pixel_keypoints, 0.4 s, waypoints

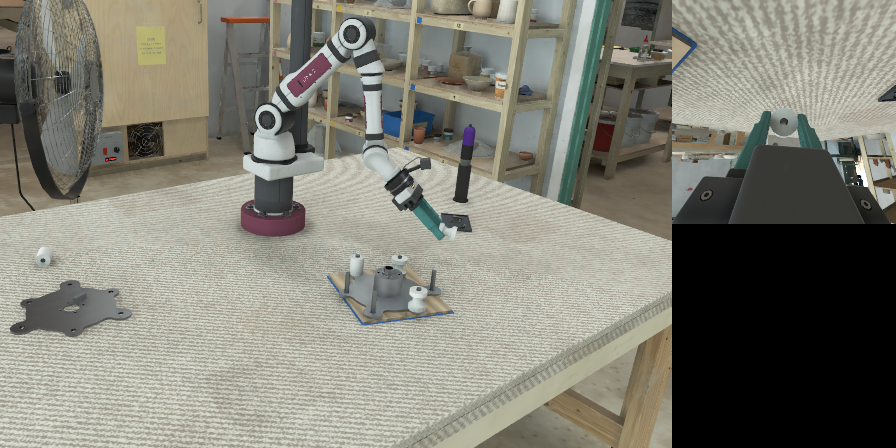R 254 16 1583, 66 75 11, 32 -40 86, 35. Camera 1419, 6 -93 -37

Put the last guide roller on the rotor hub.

R573429430589506448598492438
